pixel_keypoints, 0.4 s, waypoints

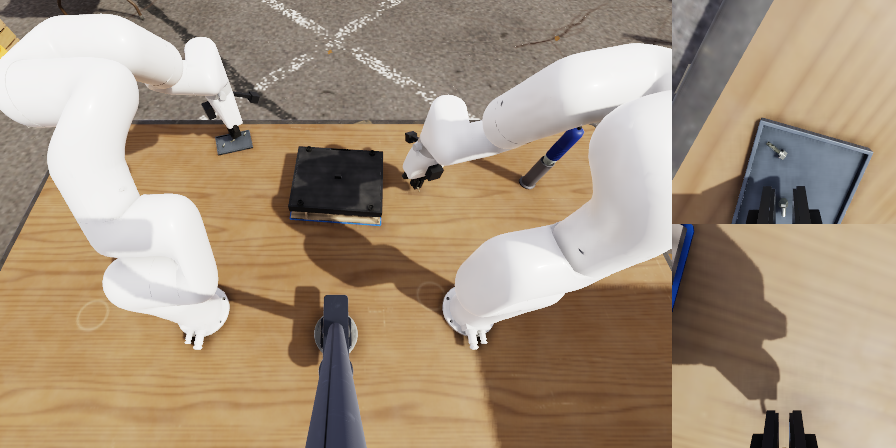R 235 -126 890, -1 43 90, 95 -27 13, 6. L -327 -301 984, 0 45 89, 54 75 -38, 10. Head 0 63. Camera 788, 0 -45 -89

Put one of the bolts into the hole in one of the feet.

R605356413583396431588393431 L385313500 E499500
